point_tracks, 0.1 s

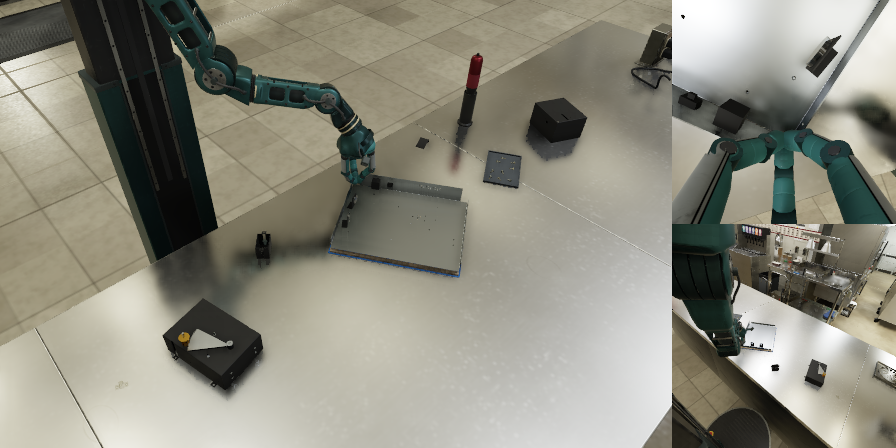R 55 -123 1408, 4 73 69, -96 -17 23, 0, tips 0 -6 152, 5 3 152, -5 3 153. Base. Camera 932, 0 -72 -69
0: (354.7, 139.8, 1.325)
1: (358.9, 177.7, 1.405)
2: (351.7, 176.6, 1.410)
3: (0.000, -0.006, 0.152)
4: (0.005, 0.003, 0.152)
5: (-0.005, 0.003, 0.153)
base: (0.000, 0.000, 0.000)

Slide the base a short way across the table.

0: (348.7, 140.3, 1.339)
1: (358.9, 178.9, 1.416)
2: (337.7, 175.1, 1.429)
3: (0.000, 0.019, 0.134)
4: (-0.028, -0.017, 0.121)
5: (0.028, -0.017, 0.121)
